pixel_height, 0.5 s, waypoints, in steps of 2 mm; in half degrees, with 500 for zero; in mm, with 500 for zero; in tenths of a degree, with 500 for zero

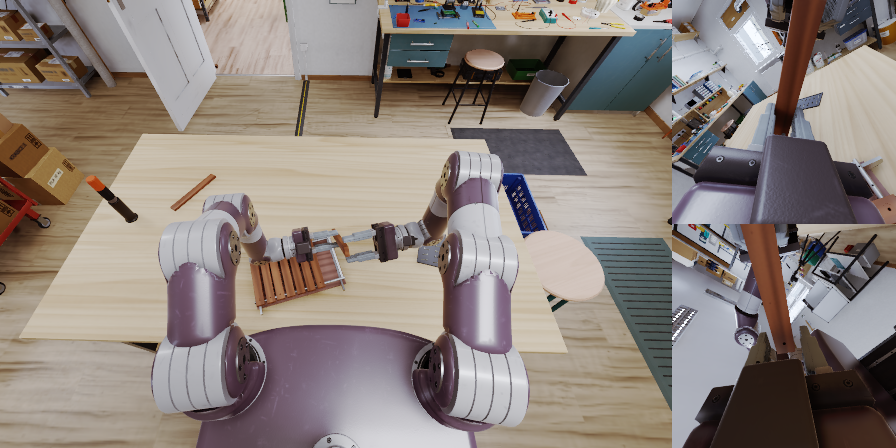R 34 654 354, -97 1 -23, 17 71 -68, 44. L -4 740 436, 98 0 20, 14 71 -69, 26. Base. Camera 1708, 0 83 55, 100 0 0

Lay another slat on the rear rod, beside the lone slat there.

R361238527515511496516 L330236483506496505496 B500500500
